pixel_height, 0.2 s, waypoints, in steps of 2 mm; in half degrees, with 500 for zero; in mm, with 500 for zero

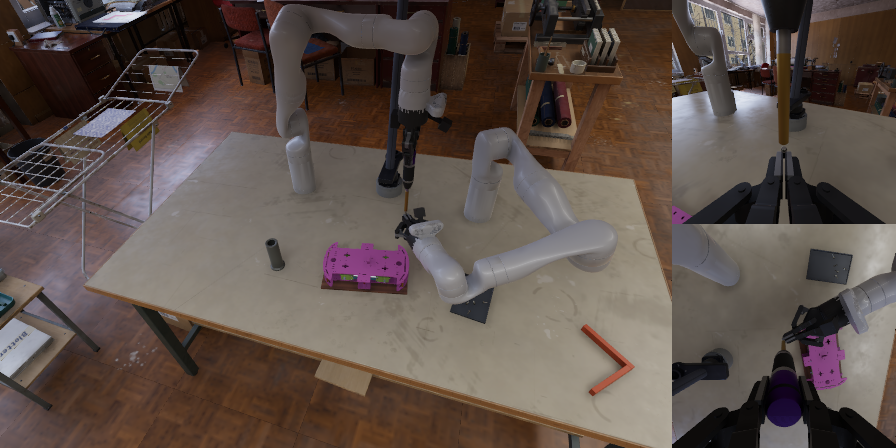R 153 599 874, -1 100 0, -33 -1 -94, 31. L 157 825 850, -19 23 96, 98 0 19, 2. Camera 1712, -6 69 72, 100 8 0

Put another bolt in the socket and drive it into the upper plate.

R409155553500500500483 L407219444500500500498
